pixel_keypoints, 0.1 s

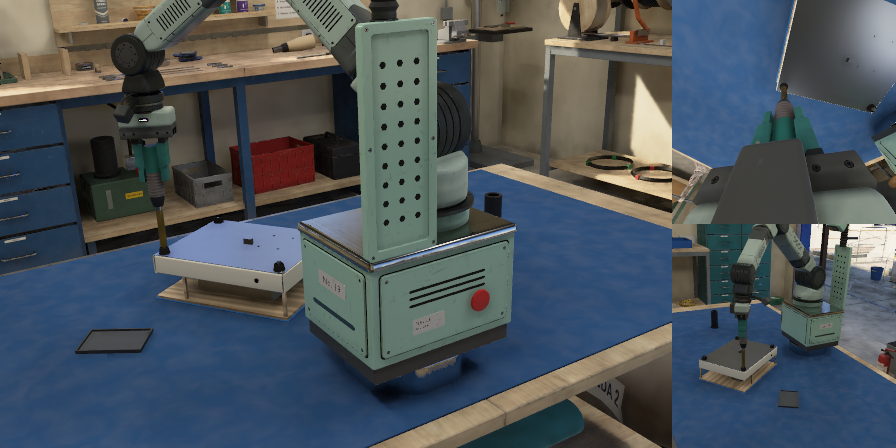R -341 -94 1369, 5 94 33, 100 -4 -2, 30. Camera 608, -5 -94 -34

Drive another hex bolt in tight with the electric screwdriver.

R312333501314427501325426502
